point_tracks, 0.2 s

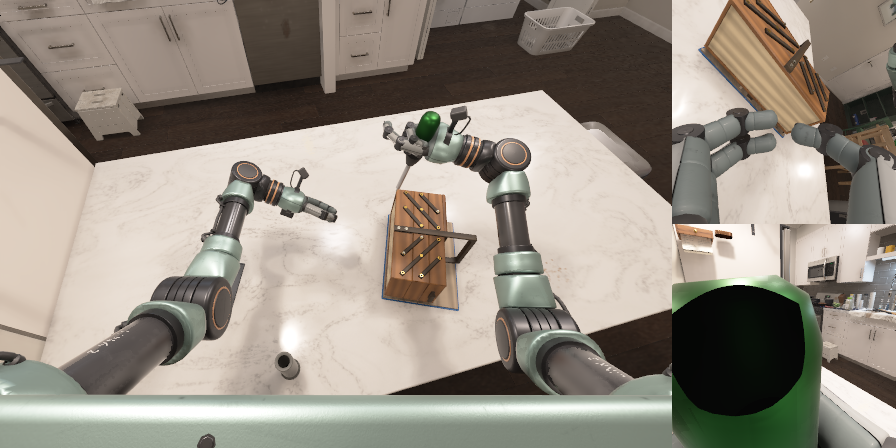R 99 -192 581, -94 -32 9, 32 -81 49, 0, tips 0 6 137, 12 -31 60, -12 -31 61. L -1 -16 739, 90 35 26, 20 20 -96, 11, tips 0 15 130, 12 -14 131, -12 -14 131. Base. Head 0 56. Camera 785, 0 -56 -83
0: (443.8, 144.0, 0.571)
1: (383.5, 129.4, 0.577)
2: (385.9, 122.8, 0.586)
3: (0.000, 0.006, 0.137)
4: (0.012, -0.031, 0.060)
5: (-0.012, -0.031, 0.061)
10: (290.0, 198.8, 0.707)
11: (336.0, 217.6, 0.724)
12: (333.5, 215.4, 0.754)
13: (0.000, 0.015, 0.130)
14: (0.012, -0.014, 0.131)
15: (-0.012, -0.014, 0.131)
base: (0.000, 0.000, 0.000)
head: (0.001, 0.977)

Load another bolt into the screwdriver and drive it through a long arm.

0: (452.9, 139.1, 0.593)
1: (395.0, 123.9, 0.608)
2: (397.8, 118.1, 0.618)
3: (0.000, 0.014, 0.132)
4: (0.010, 0.011, 0.021)
5: (-0.010, 0.011, 0.020)
10: (274.8, 201.1, 0.704)
11: (318.1, 224.3, 0.737)
12: (315.2, 221.4, 0.765)
14: (0.012, -0.013, 0.131)
head: (0.001, 0.979)
